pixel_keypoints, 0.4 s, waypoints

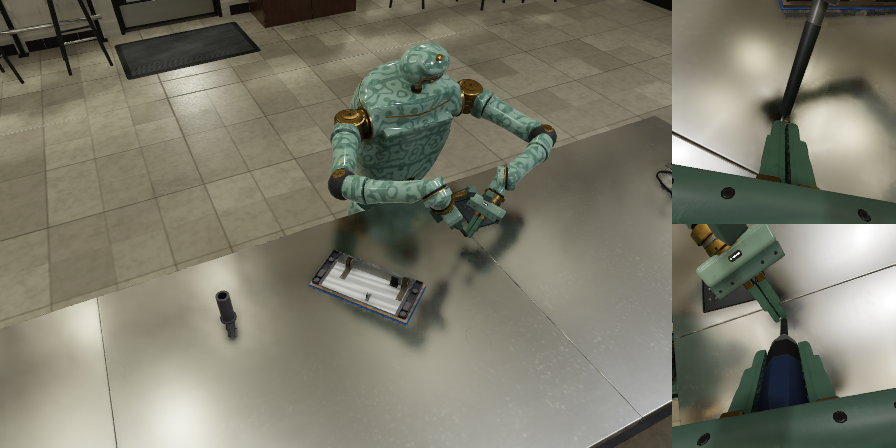R 359 -10 1497, 46 36 81, 39 74 -55, 30. L 432 30 1617, -51 84 20, -64 -52 56, 2. Base. Camera 1192, -2 -73 -68

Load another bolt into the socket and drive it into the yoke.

R606471501616489495619498507 L652465499629511496633513500 B500500500
